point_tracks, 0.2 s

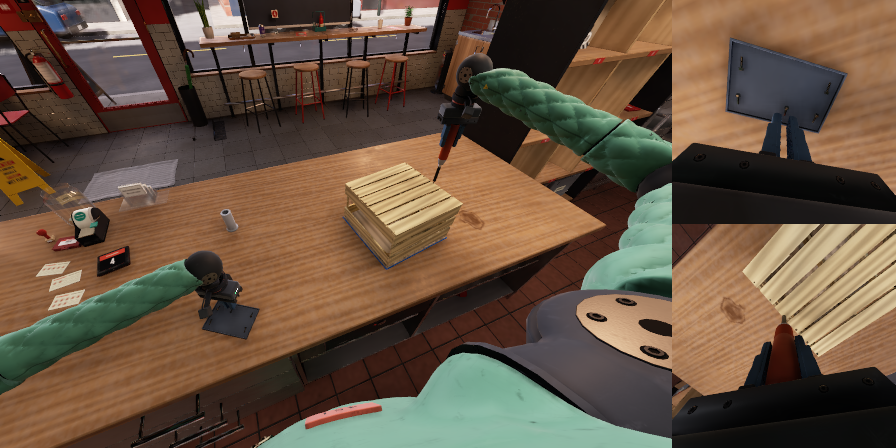R 382 -277 819, 0 69 73, -100 2 -2, 30. L -335 255 761, 0 69 72, -99 -12 11, 9. Base. Head -21 46. Camera 1522, 0 -69 -72
0: (460.8, 104.8, 0.732)
1: (454.7, 141.5, 0.820)
2: (440.1, 141.7, 0.818)
10: (215.3, 284.4, 0.674)
11: (224.7, 302.8, 0.763)
12: (233.4, 304.3, 0.760)
base: (0.000, 0.000, 0.000)
head: (-0.371, 0.802)

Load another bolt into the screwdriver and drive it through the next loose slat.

0: (461.3, 104.9, 0.731)
1: (453.7, 141.6, 0.819)
2: (441.9, 141.8, 0.818)
10: (215.3, 284.4, 0.674)
11: (224.6, 302.8, 0.763)
12: (233.4, 304.3, 0.760)
